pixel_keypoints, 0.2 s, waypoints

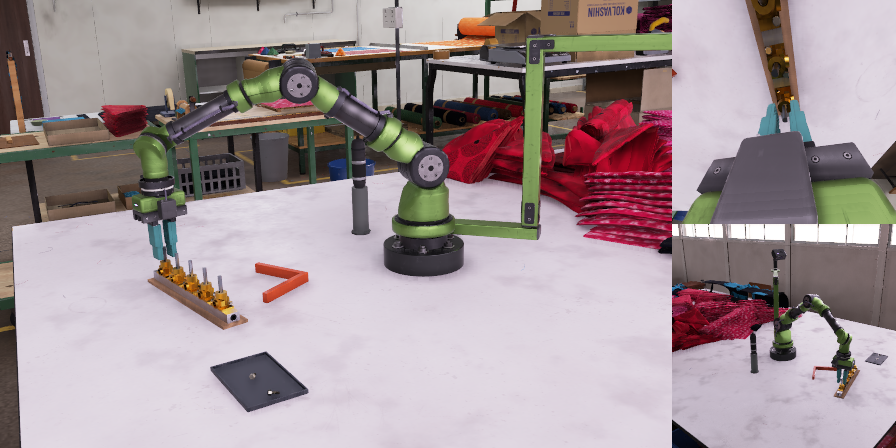R -348 56 1506, 5 96 28, -79 21 -58, 19. Camera 540, -4 -96 -29

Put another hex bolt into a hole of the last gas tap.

R322438496340519499315529493
